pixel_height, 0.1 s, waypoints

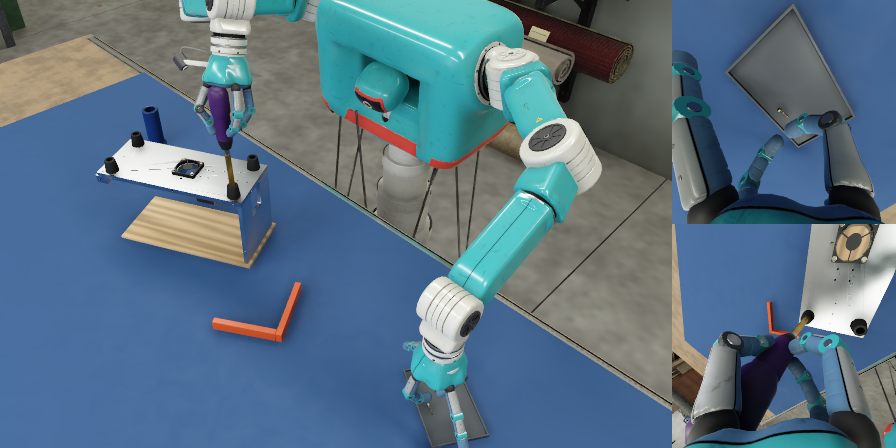R -188 601 926, -9 92 -39, 85 27 46, 23, tips 0 -22 120, 16 0 118, 0 14 118, -20 0 120. L 159 865 562, 0 100 1, 94 0 35, 7, tips 0 10 112, 96 0 108, 0 -10 111, -96 0 109. Base. Camera 910, 0 66 75, 100 -1 0

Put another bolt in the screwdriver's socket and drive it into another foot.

R224131304501500500485t500527482i479489486m497488493r530490478 L432396045500500500501t500500500i499500501m500500500r500500500 B500500500
